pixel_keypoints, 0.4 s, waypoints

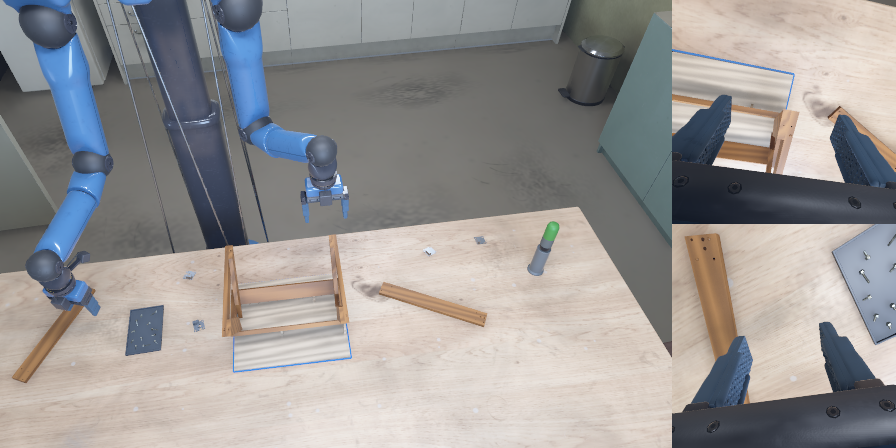R -684 224 1409, -1 56 83, 98 17 -11, 65. L -28 -27 1429, 3 67 74, 99 -11 6, 94. Base. Camera 2051, -3 -67 -74

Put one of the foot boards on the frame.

R196608537203638531228649525
